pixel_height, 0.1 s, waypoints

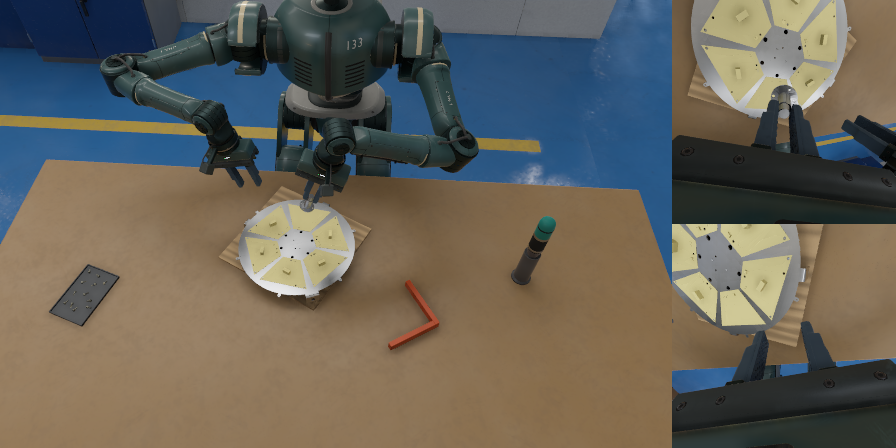R -218 1023 915, 29 95 -5, -94 30 19, 40. L -57 982 833, -30 95 5, -93 -30 23, 14. Base. Camera 1173, 0 80 61, 100 0 0

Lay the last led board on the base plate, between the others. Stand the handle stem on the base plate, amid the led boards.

R235178145495457524500 L304198191482559498492 B500499500
